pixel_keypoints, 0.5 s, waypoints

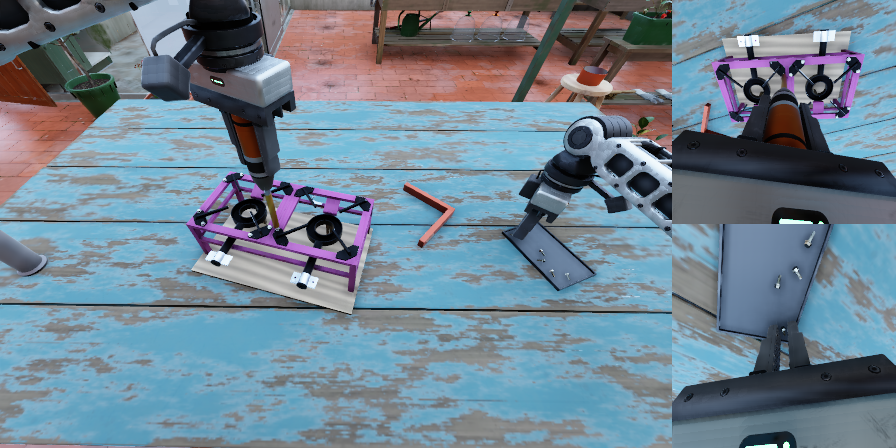R 388 14 567, -8 72 69, -65 49 -58, 11. L -102 -86 359, 0 64 77, -85 -40 34, 34. Base. Head 0 50. Camera 470, 0 -64 -77

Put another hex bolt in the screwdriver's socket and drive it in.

R720444516684508511681519511 L389207433406369447433385454 B500500500
